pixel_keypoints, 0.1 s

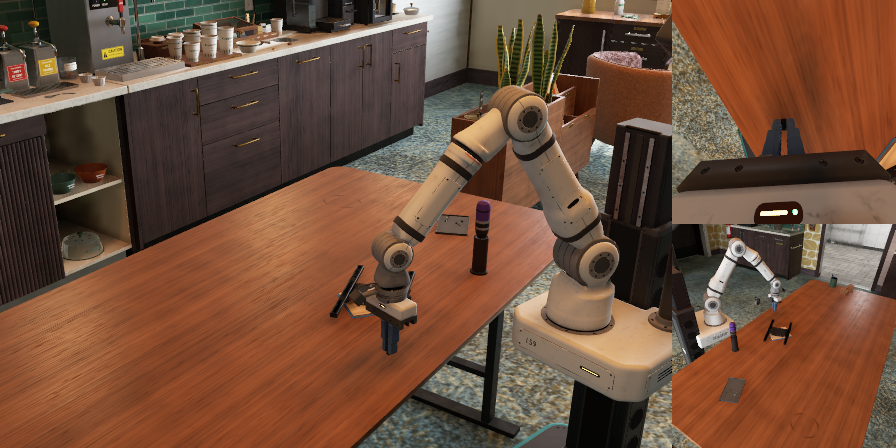R 115 262 1661, 1 92 39, -62 -30 72, 7. Base. Camera 930, 0 -92 -39

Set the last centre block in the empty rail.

R550596511551672512546666510 B500500500
